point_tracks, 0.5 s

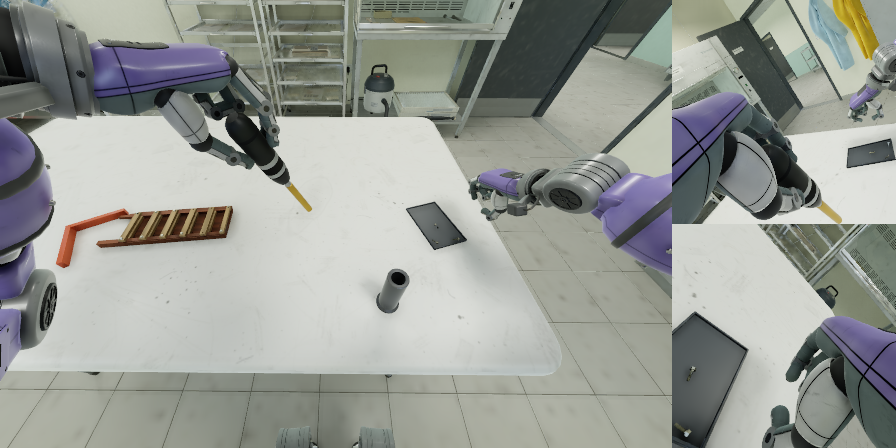R 353 -44 556, 11 50 86, -22 -83 52, 17, tips 17 25 107, 17 69 108, 6 44 74, -10 40 66. L -95 -95 269, 36 38 85, -65 76 -6, 22, tips 15 -25 125, 24 -62 125, 6 -61 126, -10 -43 56. Base. Head 0 50. Camera 1235, 0 -64 -77
0: (503.1, 171.2, 0.453)
1: (481.3, 211.1, 0.547)
2: (473.2, 199.5, 0.566)
3: (0.017, 0.025, 0.107)
4: (0.017, 0.069, 0.108)
5: (0.006, 0.044, 0.074)
6: (-0.010, 0.040, 0.066)
10: (150.4, 34.4, 0.167)
11: (244.8, 156.7, 0.268)
12: (268.0, 131.1, 0.271)
13: (0.015, -0.025, 0.125)
14: (0.024, -0.062, 0.125)
15: (0.006, -0.061, 0.126)
16: (-0.010, -0.043, 0.056)
base: (0.000, 0.000, 0.000)
head: (0.000, 0.873)

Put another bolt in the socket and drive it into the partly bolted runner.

0: (499.9, 171.4, 0.447)
1: (480.1, 210.6, 0.542)
2: (467.3, 200.9, 0.559)
3: (0.017, 0.024, 0.107)
5: (0.006, 0.044, 0.073)
6: (-0.010, 0.041, 0.066)
10: (149.4, 33.2, 0.167)
11: (248.7, 151.6, 0.268)
12: (263.6, 135.1, 0.270)
13: (0.017, -0.047, 0.118)
14: (0.022, -0.053, 0.122)
15: (0.006, -0.049, 0.120)
